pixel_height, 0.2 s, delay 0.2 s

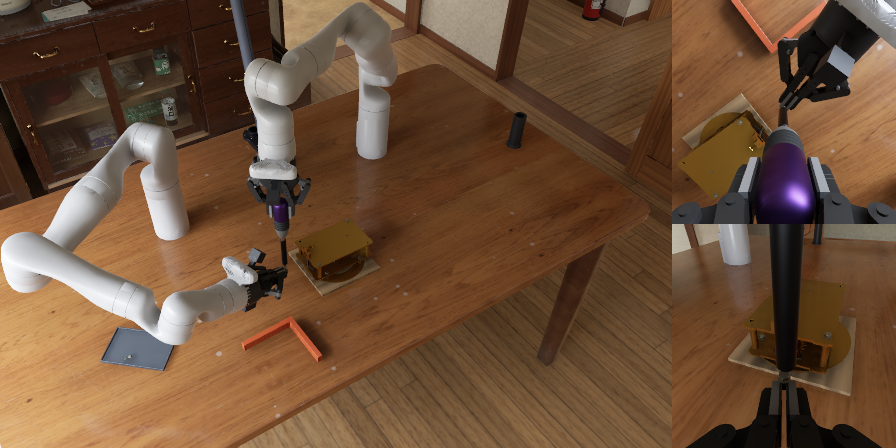R -136 1108 992, 56 39 73, 79 1 -61, 3. L -119 914 1012, -1 100 0, -100 -1 6, 34. Camera 1194, 0 69 72, 100 0 0

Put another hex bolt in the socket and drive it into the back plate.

R277273086500500500497 L280210270500500500466
